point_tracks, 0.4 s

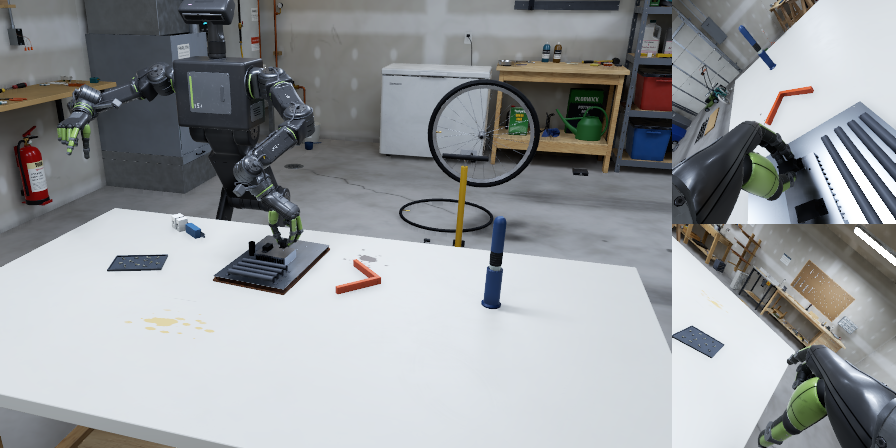R -797 -218 1827, -1 100 2, -3 2 -100, 72, tips 15 -12 123, 15 106 123, 6 43 75, -10 40 66, -21 39 59. L -141 46 1653, 2 93 36, -96 -8 27, 12, tips 15 -31 124, 24 -58 125, 6 -59 125, -11 -43 56, -22 -42 51. Base. Camera 1476, 0 -93 -36
0: (77.3, 113.6, 1.824)
1: (84.0, 154.0, 1.872)
2: (70.2, 151.1, 1.781)
3: (0.015, -0.012, 0.123)
4: (0.015, 0.106, 0.123)
5: (0.006, 0.043, 0.075)
6: (-0.010, 0.040, 0.066)
7: (-0.021, 0.039, 0.059)
10: (282.2, 199.0, 1.609)
11: (279.3, 239.1, 1.657)
12: (290.0, 240.1, 1.648)
13: (0.015, -0.031, 0.124)
14: (0.024, -0.058, 0.125)
15: (0.006, -0.059, 0.125)
16: (-0.011, -0.043, 0.056)
17: (-0.022, -0.042, 0.051)
base: (0.000, 0.000, 0.000)

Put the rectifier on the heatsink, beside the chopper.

0: (77.3, 113.6, 1.824)
1: (84.0, 154.0, 1.873)
2: (70.2, 151.0, 1.780)
5: (0.006, 0.043, 0.074)
10: (279.9, 204.6, 1.610)
11: (278.6, 244.4, 1.658)
12: (285.3, 245.2, 1.653)
13: (0.016, -0.041, 0.122)
14: (0.023, -0.053, 0.123)
15: (0.006, -0.055, 0.123)
17: (-0.021, -0.042, 0.051)
